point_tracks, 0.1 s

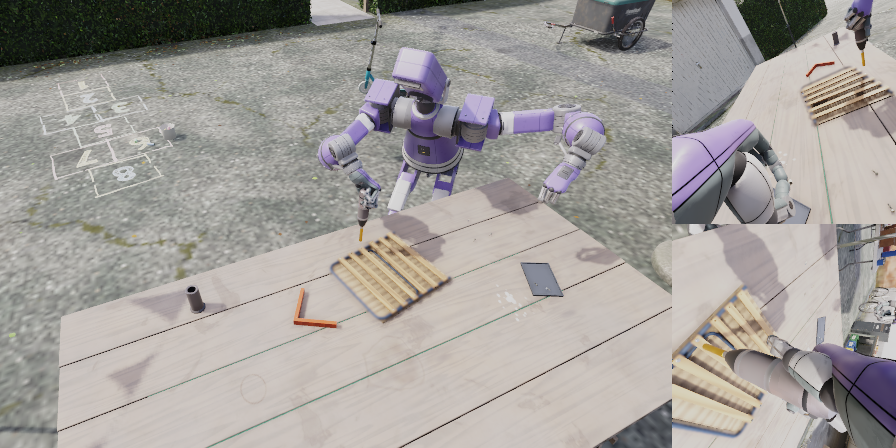R 92 -33 1343, -8 98 -19, 92 15 37, 0, tips 70 93 79, 21 38 85, 5 39 74, -12 43 47. L 670 -73 1366, -8 70 71, 68 -48 55, 0, tips 18 -40 106, 19 -53 108, 7 -44 68, -10 -41 61. Base. Camera 1063, -1 -76 -64
0: (366.6, 176.6, 1.366)
1: (361.2, 212.2, 1.340)
2: (366.8, 213.2, 1.347)
3: (0.070, 0.093, 0.079)
4: (0.021, 0.038, 0.085)
5: (0.005, 0.039, 0.074)
6: (-0.012, 0.043, 0.047)
10: (558.3, 171.4, 1.282)
11: (542.7, 199.2, 1.372)
12: (540.1, 202.0, 1.361)
13: (0.018, -0.040, 0.106)
14: (0.019, -0.053, 0.108)
15: (0.007, -0.044, 0.068)
16: (-0.010, -0.041, 0.061)
base: (0.000, 0.000, 0.000)

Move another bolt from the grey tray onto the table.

0: (366.7, 176.3, 1.365)
1: (361.2, 211.9, 1.339)
2: (366.8, 212.9, 1.347)
3: (0.065, 0.095, 0.081)
4: (0.021, 0.037, 0.079)
5: (0.005, 0.039, 0.067)
6: (-0.013, 0.045, 0.046)
10: (553.1, 173.4, 1.298)
11: (540.2, 201.1, 1.387)
12: (536.1, 203.1, 1.379)
13: (0.018, -0.042, 0.105)
14: (0.019, -0.051, 0.107)
15: (0.007, -0.044, 0.067)
